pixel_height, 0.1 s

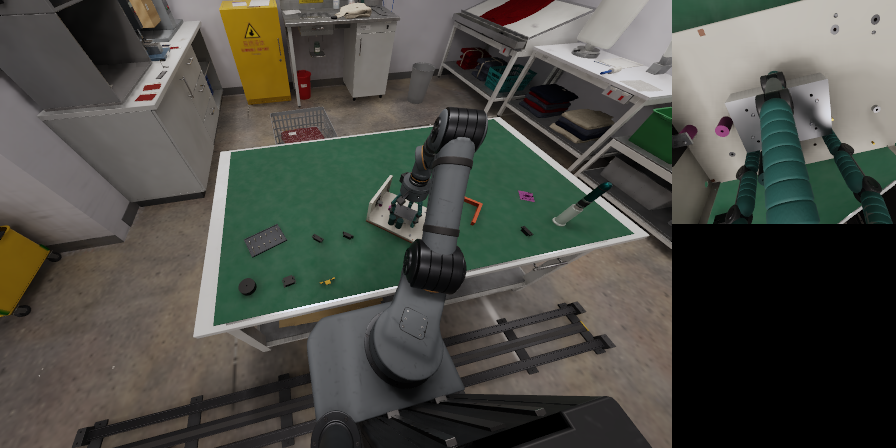R 288 737 592, 0 100 0, 100 0 -5, 92. Base. Camera 773, 0 80 60, 100 0 0

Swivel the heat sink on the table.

R403215036500500500491
